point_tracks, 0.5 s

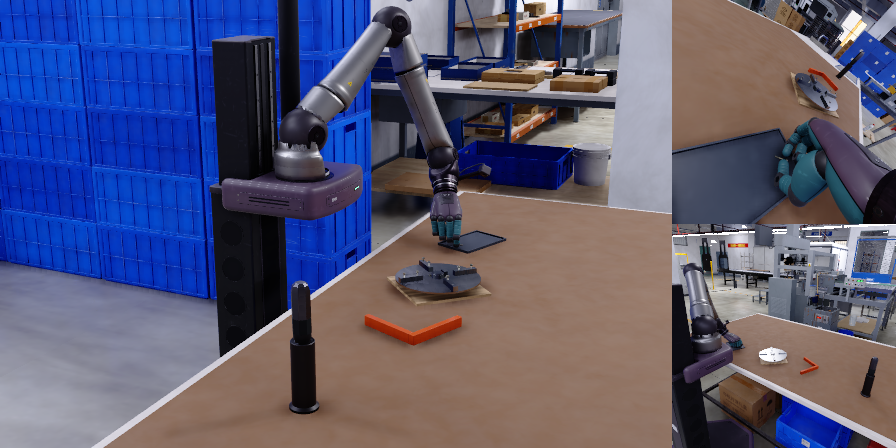R 293 56 2171, 11 98 18, -11 19 -97, 0, tips 17 37 106, 18 58 108, 7 43 74, -10 40 66, -21 39 59. Base. Camera 682, -1 -96 -29
0: (451.2, 197.8, 2.149)
1: (455.2, 245.3, 2.181)
2: (455.3, 247.1, 2.161)
3: (0.017, 0.037, 0.106)
4: (0.018, 0.058, 0.108)
5: (0.007, 0.043, 0.074)
6: (-0.010, 0.040, 0.066)
7: (-0.021, 0.039, 0.059)
base: (0.000, 0.000, 0.000)

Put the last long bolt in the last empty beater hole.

0: (451.2, 197.2, 2.150)
1: (455.2, 244.6, 2.181)
2: (455.3, 246.4, 2.162)
3: (0.017, 0.040, 0.106)
4: (0.019, 0.053, 0.107)
5: (0.007, 0.043, 0.073)
6: (-0.010, 0.040, 0.065)
